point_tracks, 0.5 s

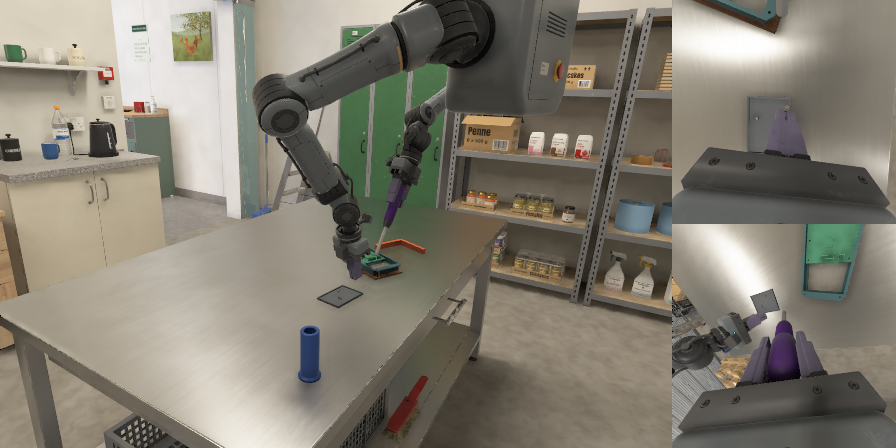R 178 -69 1313, -34 93 -11, 64 32 70, 34. L 55 139 1215, 15 85 51, 68 29 -67, 2. Base. Camera 561, 3 -96 -29
0: (406.7, 163.9, 1.326)
1: (388.9, 196.9, 1.294)
2: (398.5, 203.3, 1.332)
10: (349.0, 237.2, 1.153)
11: (357.3, 274.0, 1.207)
12: (351.9, 271.2, 1.222)
base: (0.000, 0.000, 0.000)

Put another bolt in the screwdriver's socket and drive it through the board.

0: (410.0, 165.6, 1.316)
1: (393.2, 198.5, 1.281)
2: (399.5, 204.2, 1.315)
10: (357.0, 235.6, 1.175)
11: (367.9, 269.7, 1.235)
12: (362.4, 267.7, 1.247)
